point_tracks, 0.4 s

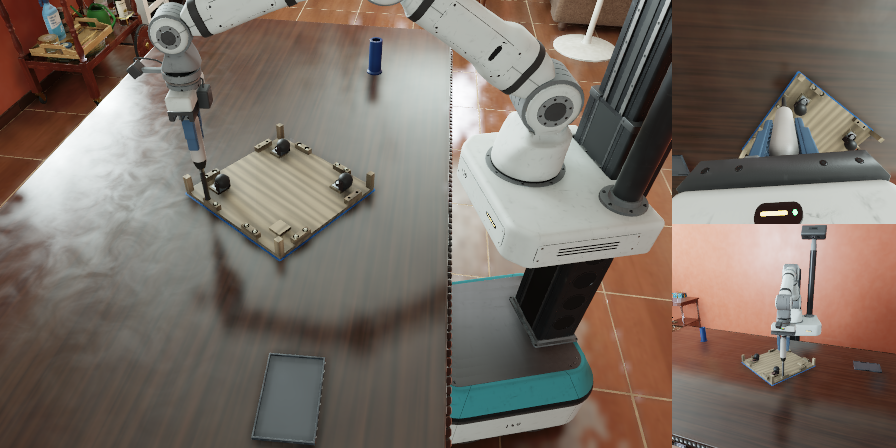R -281 -171 1056, -1 74 68, 2 -68 73, 30. Base. Camera 776, 0 -73 -68
0: (183.2, 83.0, 0.975)
1: (191.8, 144.9, 1.038)
2: (197.3, 130.9, 1.074)
base: (0.000, 0.000, 0.000)

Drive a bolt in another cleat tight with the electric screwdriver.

0: (183.9, 85.9, 0.979)
1: (194.1, 143.1, 1.053)
2: (196.3, 137.5, 1.068)
